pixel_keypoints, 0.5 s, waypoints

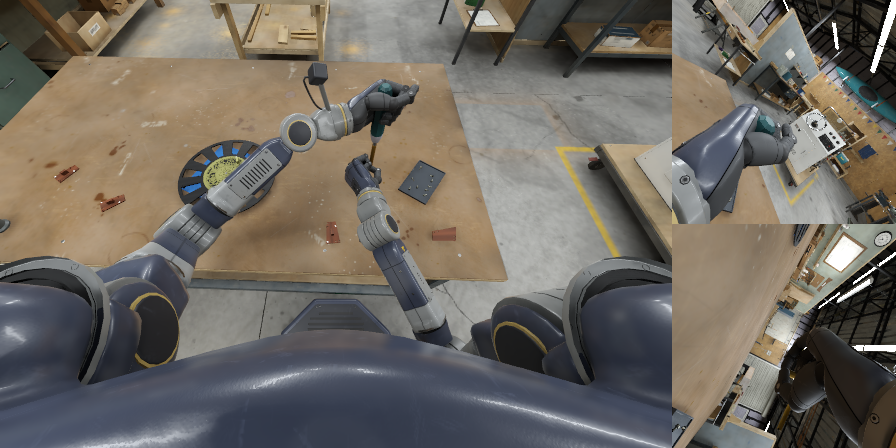R 98 -164 617, 52 -65 56, -85 -48 23, 0, tips 18 41 105, 19 53 107, 6 45 62, -10 43 56, -22 42 51. L 158 -226 431, 96 26 -11, -28 89 -37, 0, tips 35 -65 102, 20 -41 66, 5 -39 66, -9 -33 62, -22 -32 59. Base. Head 0 64. Camera 1352, 0 -44 -90

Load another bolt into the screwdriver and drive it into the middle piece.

R514447502537413503531409502t503513492i503487491m500500501r499499500l500500500 L520305499580329500581319500t499498498i501494489m499495489r499491494l500491492 B500500500 E499500
